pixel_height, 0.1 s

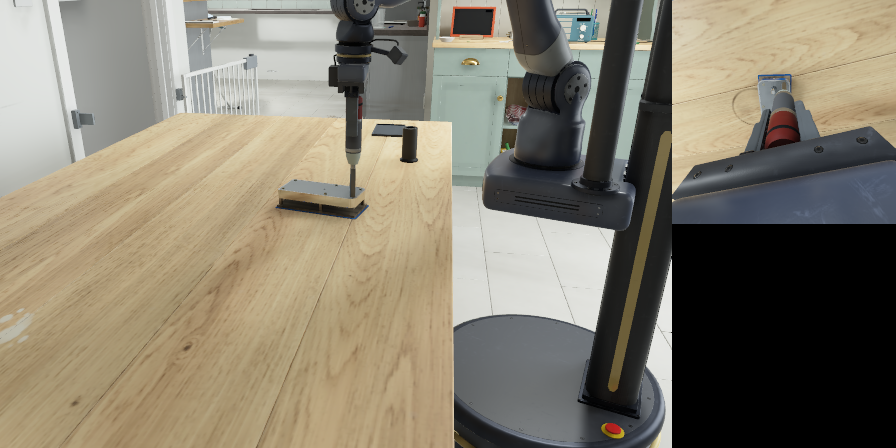R 31 249 1089, -1 100 1, -11 1 -99, 31. Base. Camera 429, 0 38 93, 100 0 0

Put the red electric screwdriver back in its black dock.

R352128176500500499469 B500500500
